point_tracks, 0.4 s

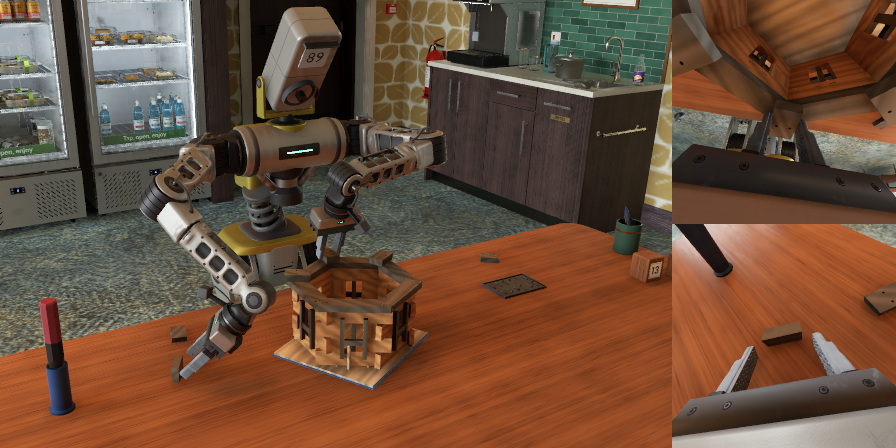R -306 288 1513, -71 67 22, -4 -34 94, 77. L -18 64 1694, -18 78 60, -88 15 -45, 33. Base. Camera 827, 1 -94 -34
0: (228.4, 323.8, 1.487)
1: (185.7, 372.6, 1.467)
2: (192.9, 348.4, 1.559)
10: (336.4, 209.9, 1.622)
11: (317.4, 252.2, 1.682)
12: (337.3, 248.4, 1.706)
base: (0.000, 0.000, 0.000)

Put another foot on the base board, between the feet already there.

10: (336.4, 212.4, 1.624)
11: (319.4, 254.2, 1.687)
12: (335.4, 251.1, 1.706)
